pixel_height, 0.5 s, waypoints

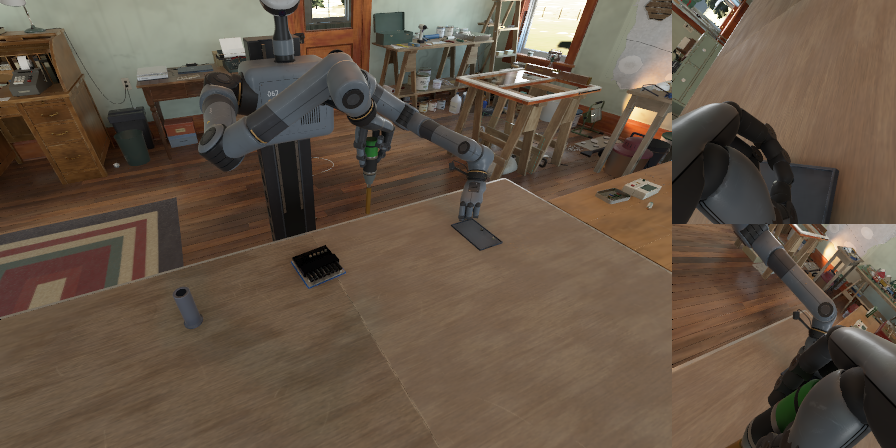R 83 367 766, -1 100 3, 71 -1 70, 26, tips 17 17 124, 24 58 125, 6 61 124, -14 43 56. L 439 685 924, 7 99 -11, 40 7 91, 0, tips 17 -39 107, 24 -51 109, 6 -44 68, -13 -42 61. Base. Camera 722, -1 60 80, 100 2 0

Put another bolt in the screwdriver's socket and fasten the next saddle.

R370156356499500500486t502529492i500489496m500483491r500500500 L445218061469520483500t502496498i499504498m500500501r500501500 B500500500
